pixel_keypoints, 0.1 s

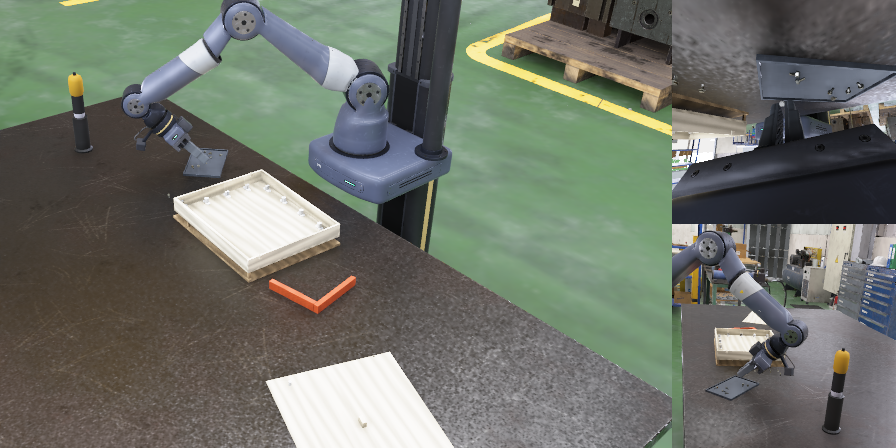R -345 -172 2142, 66 59 46, -31 -35 88, 6. Base. Camera 1062, 5 -84 -54

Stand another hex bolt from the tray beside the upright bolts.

R334351494365405494362404491 B500500500
